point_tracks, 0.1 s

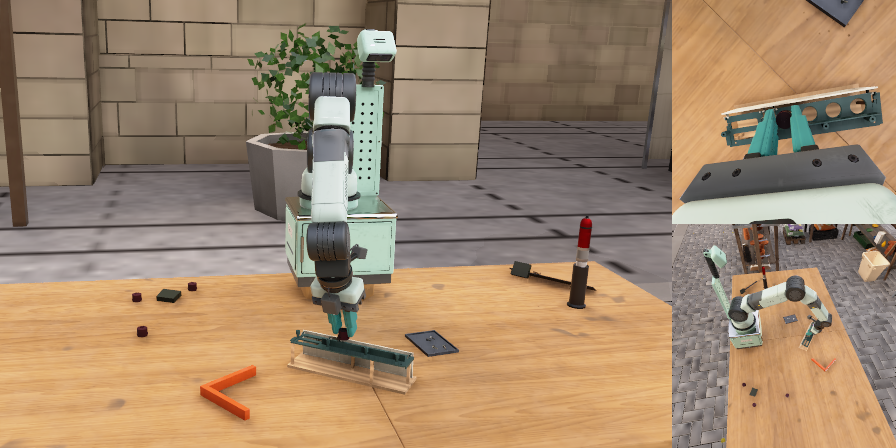R 17 210 1502, 14 80 59, 91 13 -39, 22. Camera 693, 3 -96 -26
0: (335.4, 281.8, 1.431)
1: (334.0, 324.0, 1.510)
2: (353.0, 327.8, 1.494)

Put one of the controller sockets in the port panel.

0: (335.5, 286.5, 1.432)
1: (335.2, 328.8, 1.510)
2: (352.1, 332.2, 1.495)
